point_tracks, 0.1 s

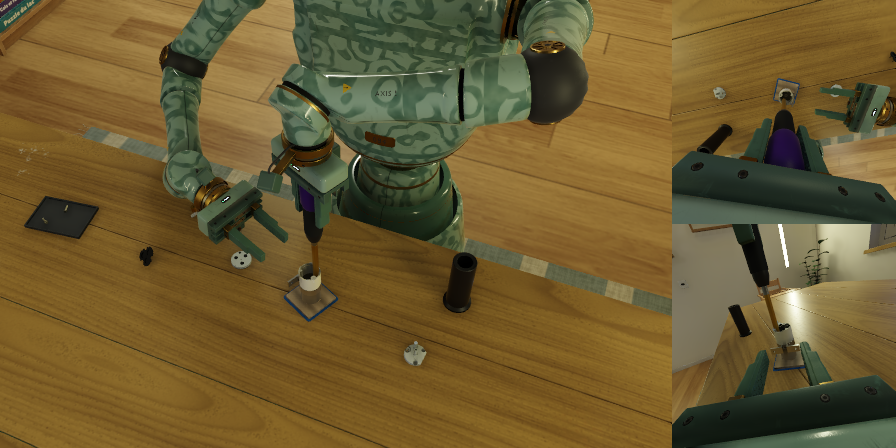R -111 34 1167, 74 58 -33, -66 58 -48, 44. L -35 -20 1022, 1 65 76, -68 -55 49, 35. Base. Camera 989, -1 -65 -76
0: (220.1, 202.4, 1.207)
1: (282.4, 232.2, 1.183)
2: (255.4, 254.6, 1.152)
10: (307.6, 150.2, 0.931)
11: (299.1, 199.6, 1.036)
12: (323.5, 219.7, 1.009)
base: (0.000, 0.000, 0.000)

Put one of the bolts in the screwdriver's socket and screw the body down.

0: (220.2, 202.1, 1.207)
1: (282.5, 232.0, 1.183)
2: (255.5, 254.4, 1.152)
10: (306.3, 151.4, 0.931)
11: (306.0, 206.3, 1.027)
12: (315.1, 213.9, 1.018)
